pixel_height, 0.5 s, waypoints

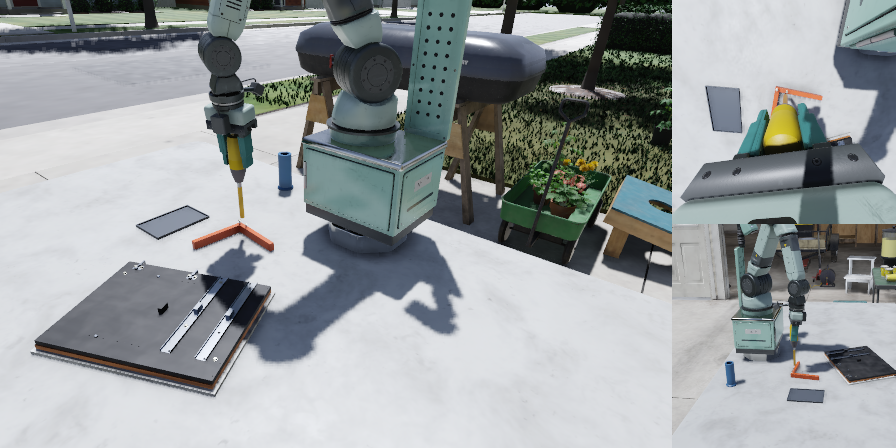R -206 334 889, 5 99 12, 92 0 -39, 39. Camera 527, 1 48 88, 100 -3 0

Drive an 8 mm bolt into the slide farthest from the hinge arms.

R241164179500500500490
